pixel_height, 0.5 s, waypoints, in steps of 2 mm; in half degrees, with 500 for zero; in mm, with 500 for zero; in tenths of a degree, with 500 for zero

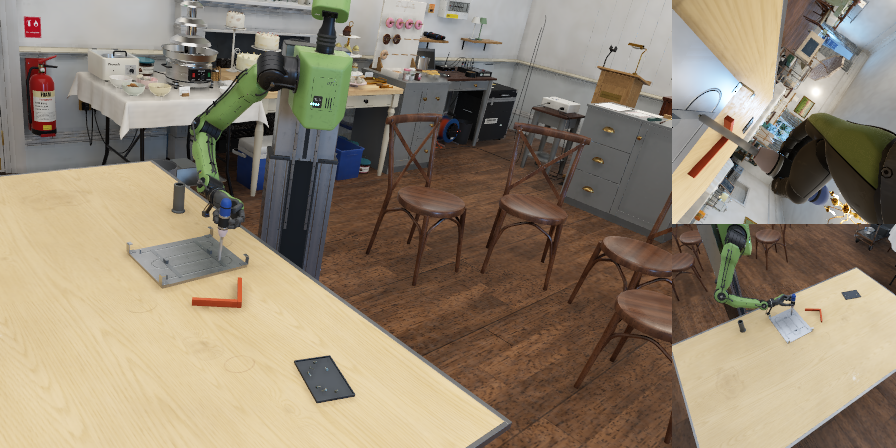R -222 755 1613, -12 2 -99, 99 3 -12, 25, tips 14 28 124, 22 68 125, 5 69 125, -10 43 56. Base. Camera 1657, 6 40 91, 99 -15 0

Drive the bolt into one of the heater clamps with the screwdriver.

R222222449501500500485t506536484i498480493m501483493r500499501 B500500500
